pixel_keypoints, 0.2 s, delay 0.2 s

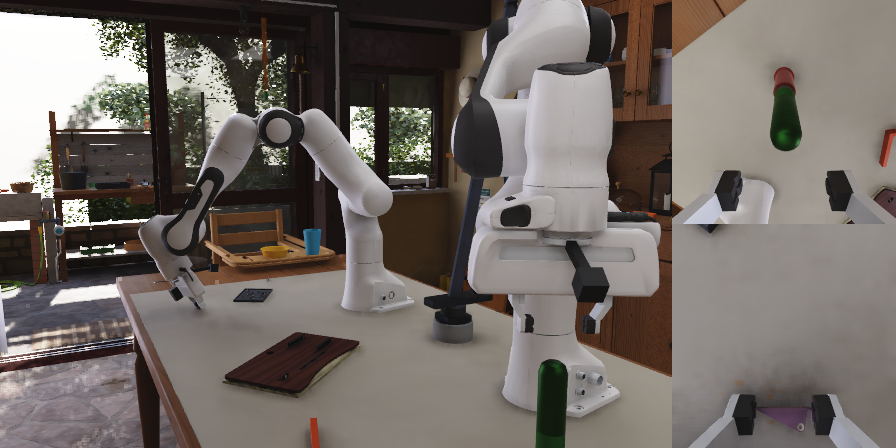R -406 236 1706, 48 86 20, 48 -6 -88, 38. L 252 111 654, 0 99 14, -100 -1 8, 58. Camera 487, -1 -99 -14

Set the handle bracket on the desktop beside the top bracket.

R349560503360616497368616505 L724488500
